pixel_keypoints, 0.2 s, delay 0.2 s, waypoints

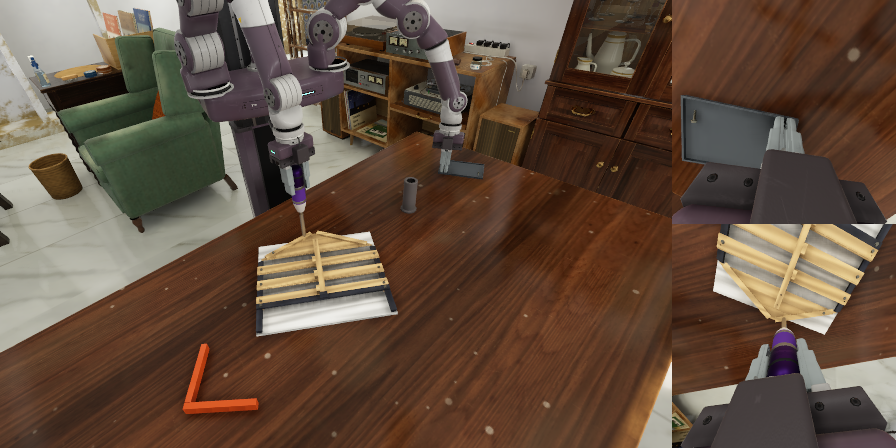R -95 -95 875, 7 79 61, -75 44 -49, 35. L 375 -195 1238, 1 87 49, -95 -15 28, 3. Base. Camera 1423, -5 -78 -63

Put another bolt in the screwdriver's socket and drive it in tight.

R453375502464440492457445512 L611363505602413504612414502 B500500500
